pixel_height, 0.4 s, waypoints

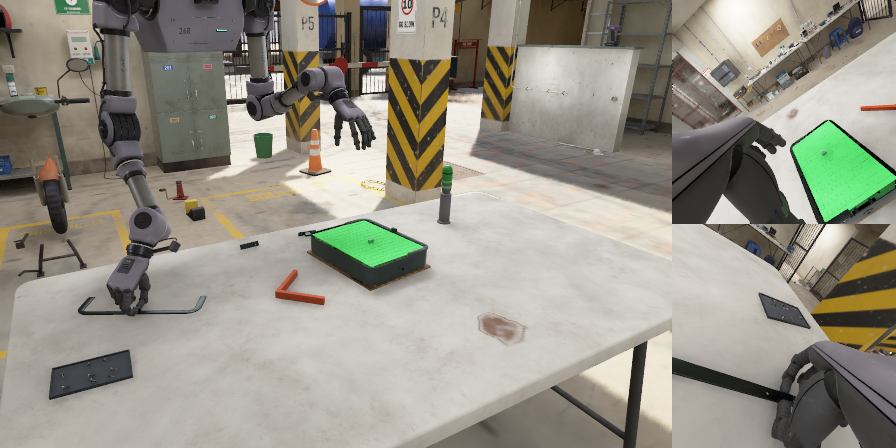R -498 642 1046, 0 100 -2, -31 -2 -95, 0, tips 16 36 107, 22 57 108, 5 44 65, -12 41 58, -27 39 53. L 38 321 1494, 5 100 -7, -59 9 80, 96, tips 15 13 122, 26 -106 124, 5 -106 125, -16 -106 122, -40 -102 103. Base. Camera 641, 0 37 93, 100 1 0

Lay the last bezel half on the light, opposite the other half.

R136311001t500504499i500496500m500501500r500501499l500500500 L348143320t500500500i500500500m500500500r500500500l500500501 B500500500
